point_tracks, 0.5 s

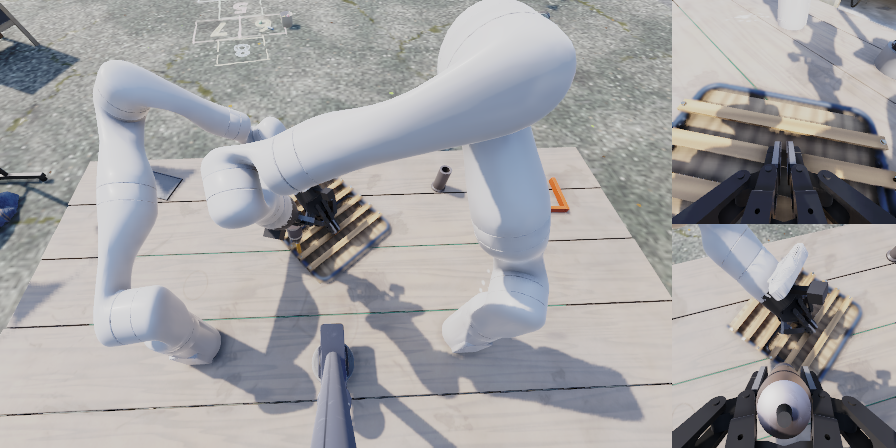R -102 -12 695, 10 11 99, 97 19 -12, 38. L -13 3 893, 55 78 30, -62 62 -48, 6. Camera 811, 0 -52 -85
0: (275.6, 210.0, 0.576)
1: (279.1, 215.6, 0.699)
2: (302.8, 220.4, 0.692)
10: (307.3, 191.4, 0.857)
11: (327.9, 226.8, 0.887)
12: (333.5, 221.2, 0.899)

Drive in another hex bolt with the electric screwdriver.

0: (276.9, 215.9, 0.584)
1: (282.1, 220.9, 0.705)
2: (301.6, 224.8, 0.699)
10: (307.3, 192.6, 0.861)
11: (327.4, 228.1, 0.891)
12: (333.4, 222.2, 0.905)
